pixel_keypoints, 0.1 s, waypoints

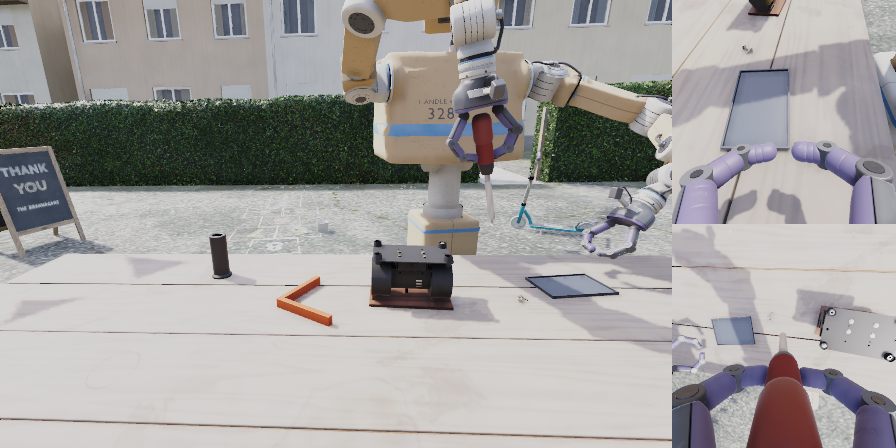R 277 -116 659, 21 93 29, -98 19 10, 23, tips 0 -20 130, 0 19 130. L 595 69 819, -68 73 8, -14 -24 96, 12, tips 0 15 130, 0 -14 131. Base. Camera 366, -2 -96 -28

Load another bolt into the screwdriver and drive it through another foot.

R624313457627419461611419459t500514492i500478487 L793487500750541496759546504t500498499i500500500 B500500501
